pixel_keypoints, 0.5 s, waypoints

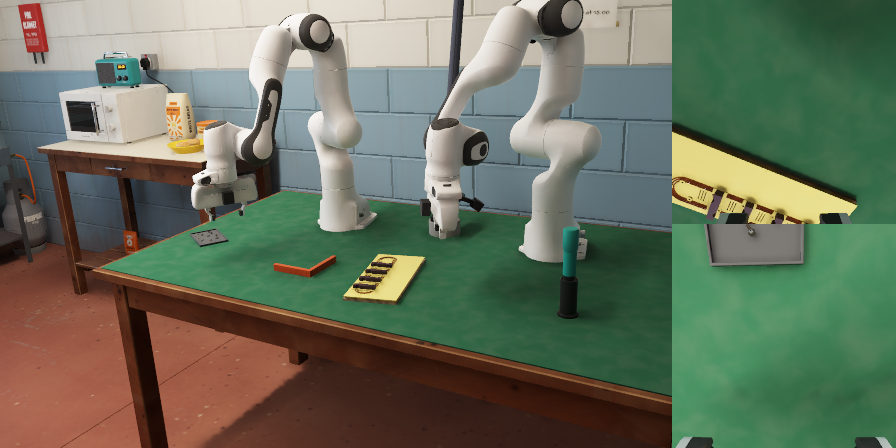R -339 -30 2149, 7 95 30, 91 -18 36, 80. L 270 15 1789, 1 93 36, 6 36 -93, 40. Camera 729, -7 -95 -30

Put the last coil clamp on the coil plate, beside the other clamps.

R386428500375488500406480500 L640430461643505464627489465
